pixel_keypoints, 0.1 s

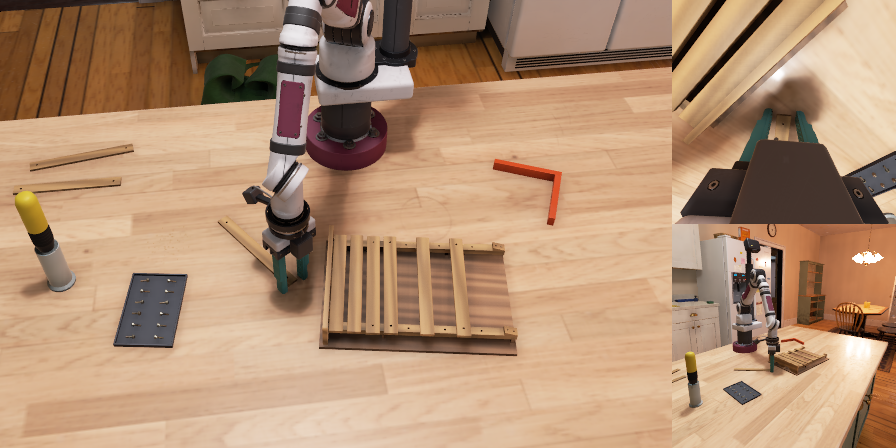R -75 95 1244, 0 68 74, -74 50 -46, 34. Camera 995, 0 -68 -74

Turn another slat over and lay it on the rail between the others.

R453503494467561494444586494
